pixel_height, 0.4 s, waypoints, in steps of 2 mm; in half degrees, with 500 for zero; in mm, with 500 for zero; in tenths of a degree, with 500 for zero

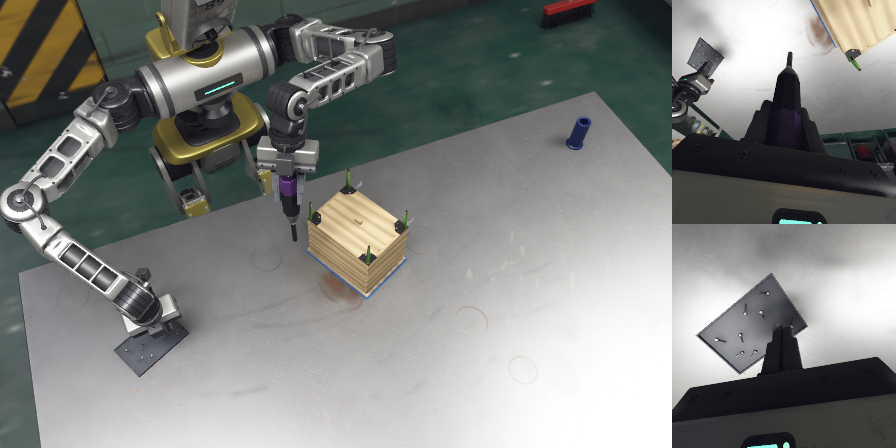R -402 1333 637, 5 98 19, 90 -12 41, 2. L -102 1012 767, -4 95 -31, 99 0 -12, 34. Base. Camera 2148, -1 82 57, 100 1 0

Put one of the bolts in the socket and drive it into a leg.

R190309420538531492498 L288195569500500500490 B500500500
